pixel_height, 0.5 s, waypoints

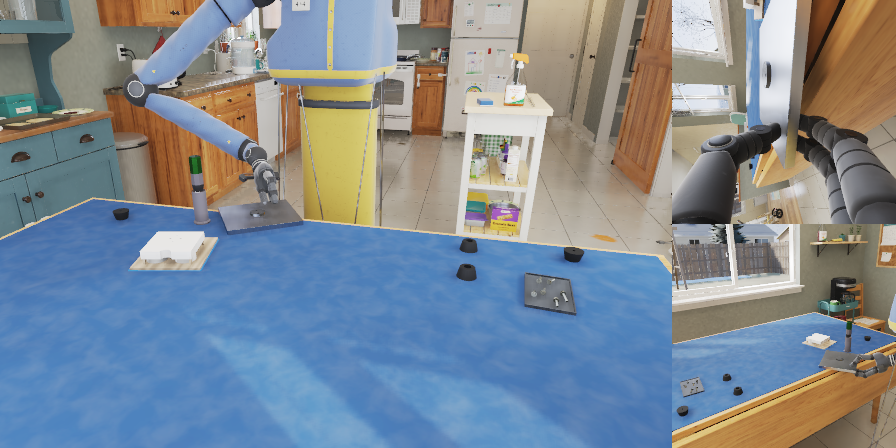R -200 510 1435, 33 35 -88, -12 94 33, 8, tips 0 -14 176, 15 17 178, -15 17 178. Base. Camera 522, 0 38 93, 100 0 0

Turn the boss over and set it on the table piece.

R273184076535500512492t500527484i500474488m500474488 B500500500
